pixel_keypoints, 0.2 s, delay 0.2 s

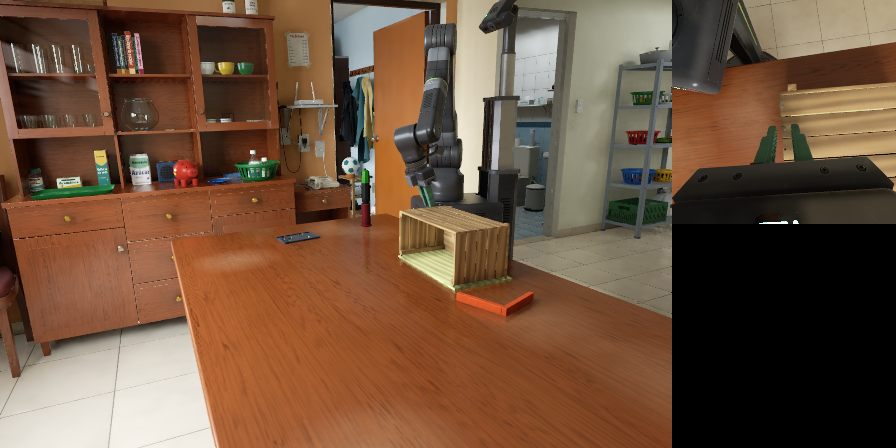R 304 -72 1439, 36 87 33, 34 21 -92, 20. Base. Camera 1210, -3 -97 -23

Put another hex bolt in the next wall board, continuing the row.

R574411503579459506585463507 B500500500
